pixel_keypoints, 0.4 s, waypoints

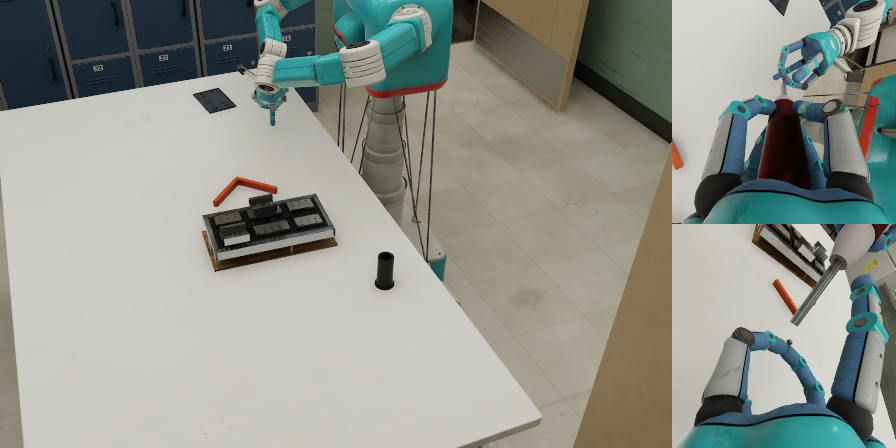R -199 -345 2247, -2 90 -44, -100 0 5, 0, tips 0 -5 111, 84 0 118, 0 4 111, -87 0 116. L -183 -358 2106, -7 8 99, -25 -97 6, 26, tips 0 21 122, 20 0 122, 0 -19 122, -19 0 122. Base. Camera 1233, 1 -79 -61

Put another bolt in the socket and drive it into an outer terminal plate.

R435279500436327499429327499t500504497i500500500m500496497r498500498 L433290499433299499435316500t502470480i460508467m511529480r528511482 B501500500
